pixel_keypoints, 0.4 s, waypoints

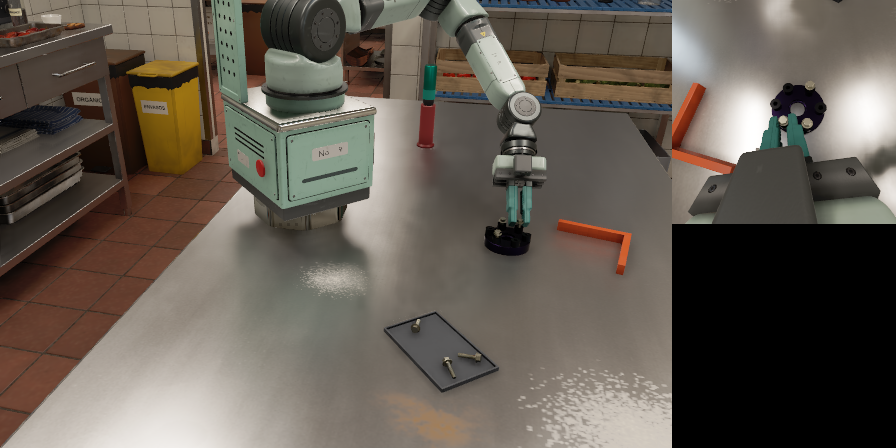R 351 -10 1144, -9 95 -31, -99 -6 11, 13. Camera 1318, 0 -89 -46

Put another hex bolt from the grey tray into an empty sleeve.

R680406500694492499668490501
